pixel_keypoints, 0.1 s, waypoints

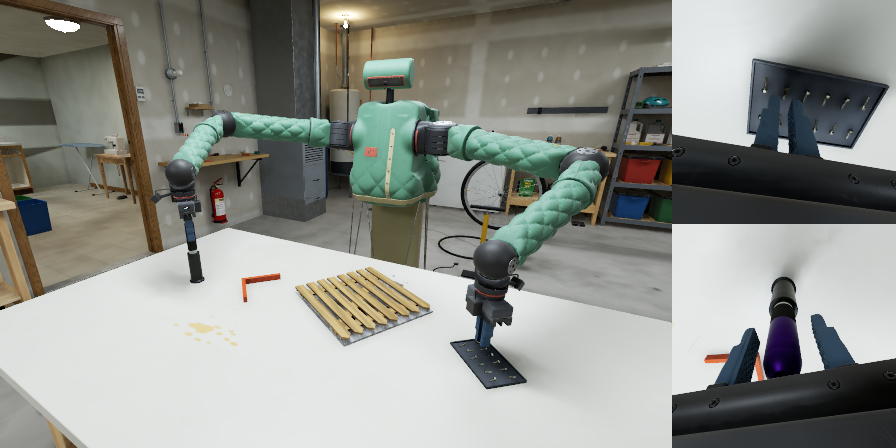R -490 36 1095, 1 95 31, -45 -27 85, 56. L 352 276 782, 1 95 31, 15 30 -94, 11. Base. Camera 539, 0 -95 -31

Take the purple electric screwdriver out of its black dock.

R350471506356528506355518506 L651604501648676501641664501 B500499500
